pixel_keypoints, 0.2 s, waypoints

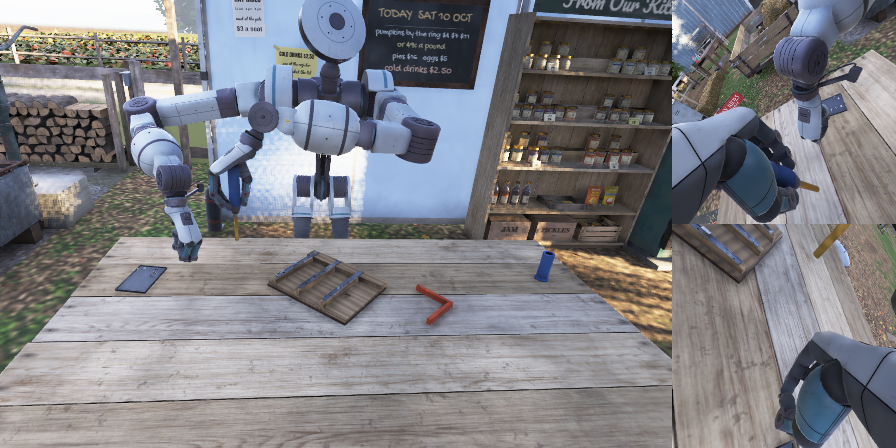R -487 106 1235, -41 79 45, 65 61 -47, 0, tips 24 50 133, 28 66 135, 9 55 83. L -291 -63 1115, 8 94 34, 95 -17 25, 22, tips 22 -31 153, 34 -74 154, 9 -73 154. Base. Camera 750, 5 -90 -43

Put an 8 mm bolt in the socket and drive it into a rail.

R355498496352545498354551494t500504498i500498499m500500500 L390402499403464498393465501t501475493i497513495m499513493 B500500500
